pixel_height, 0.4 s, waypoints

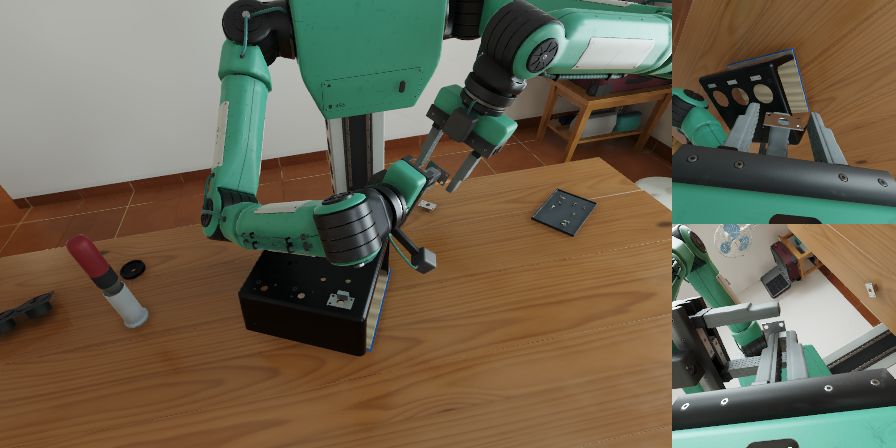R 121 353 482, 64 22 74, -37 93 5, 7. L 136 347 491, -38 93 4, 67 30 -68, 54. Camera 624, -5 67 74, 100 8 0

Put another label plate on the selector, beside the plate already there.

R402198255509515547493 L449152306500499498500
